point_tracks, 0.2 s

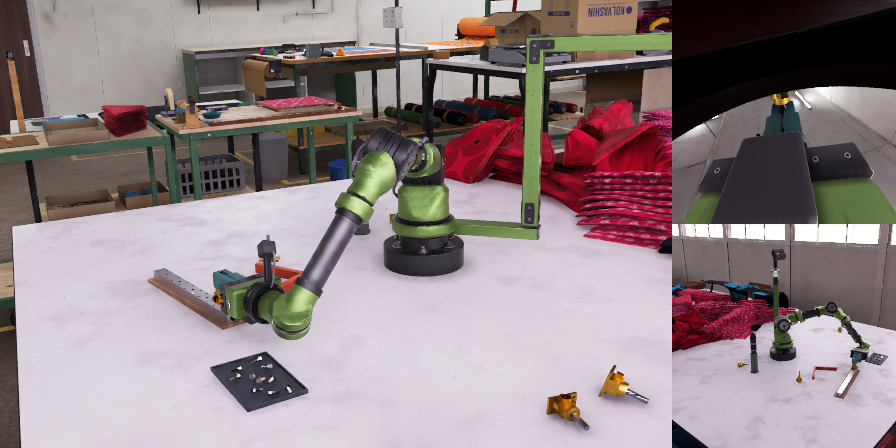R -201 99 1319, -61 -20 77, -79 21 -57, 7. Camera 540, -4 -96 -29
0: (257.6, 297.6, 1.227)
1: (228.6, 276.7, 1.327)
2: (215.3, 280.5, 1.311)

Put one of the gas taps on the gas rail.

0: (257.3, 301.0, 1.227)
1: (227.2, 280.5, 1.325)
2: (217.2, 283.4, 1.314)
